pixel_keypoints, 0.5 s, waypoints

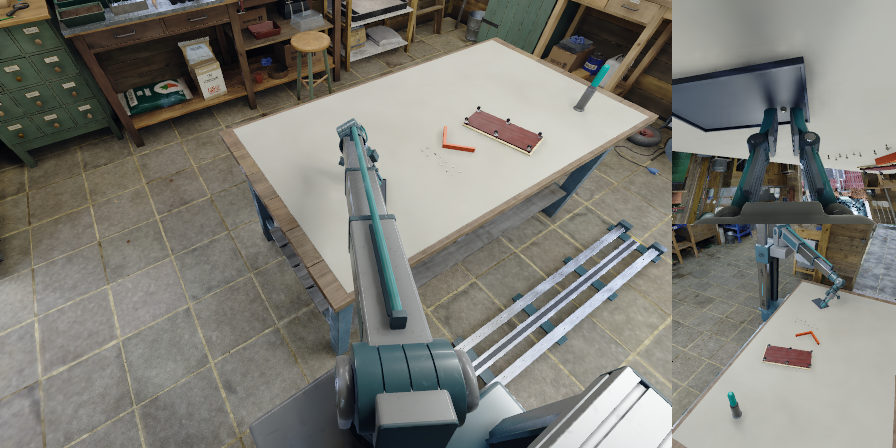R 157 -166 1235, 49 64 60, 26 -76 59, 13. Base. Camera 902, 0 -61 -79

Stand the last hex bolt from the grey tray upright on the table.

R517397507538433489540424489 B500500500
